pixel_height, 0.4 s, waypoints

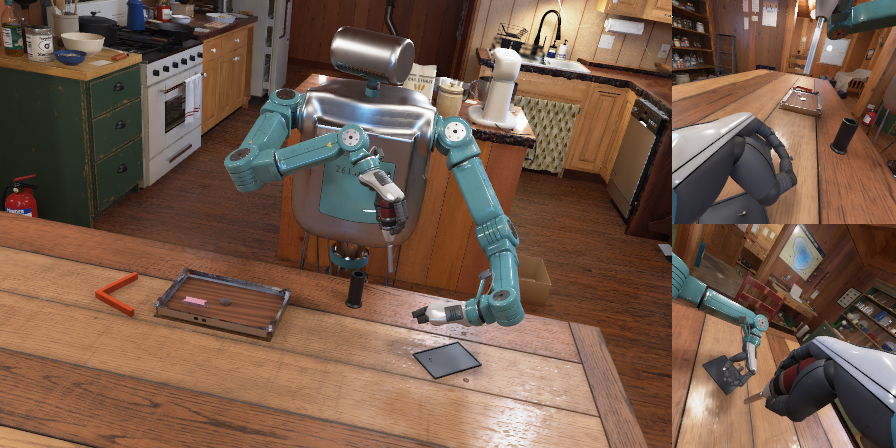R 200 591 1227, 15 99 -8, 63 -15 -76, 25, tips 16 26 124, 24 66 125, 6 66 124. L 318 815 1203, -30 66 69, 92 1 39, 0, tips 18 -39 106, 20 -52 108, 7 -45 62. Base. Camera 911, 5 44 90, 99 -12 0

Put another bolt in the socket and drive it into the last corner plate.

R389226320500500500485t503533487i497486495m499485493 L398290151563484525500t500496498i500504498m500500500
